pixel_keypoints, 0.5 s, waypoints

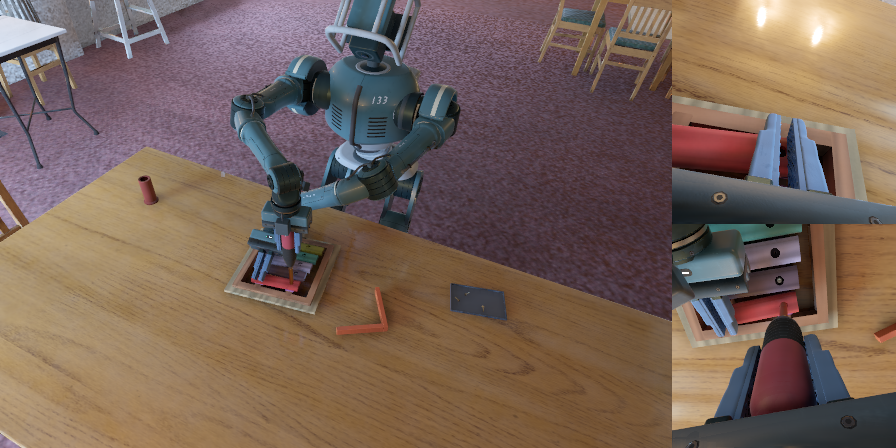R -118 55 1085, -3 74 67, 98 15 -13, 35. L -210 141 1181, -28 91 -31, -95 -23 20, 8. Base. Camera 1718, 3 -74 -67

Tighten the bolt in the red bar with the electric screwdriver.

R450470492449523491456527493 L437515501417574503429579501 B500500500
